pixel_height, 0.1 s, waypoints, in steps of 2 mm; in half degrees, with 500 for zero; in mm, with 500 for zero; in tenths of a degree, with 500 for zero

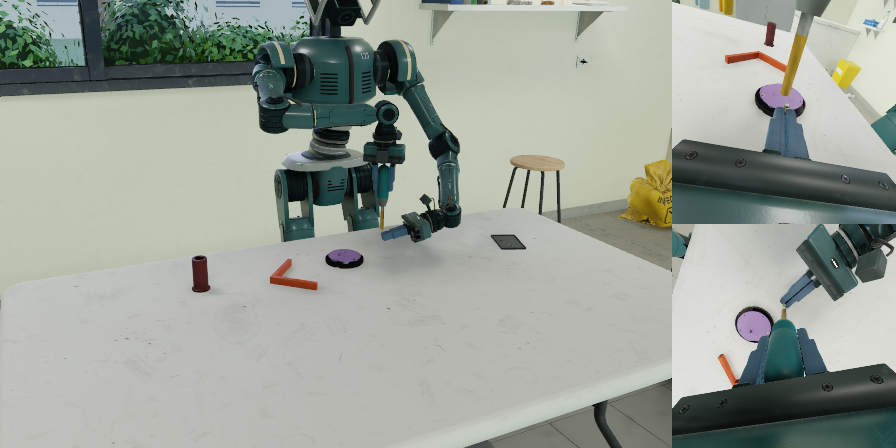R 141 509 1726, 0 100 0, 97 0 -25, 33. L 156 663 1736, -94 23 -26, -27 -1 96, 2. Base. Camera 1491, 0 34 94, 100 -1 0

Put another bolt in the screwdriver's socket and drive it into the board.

R382185491500502500482 L385235414500500500498 B500500500
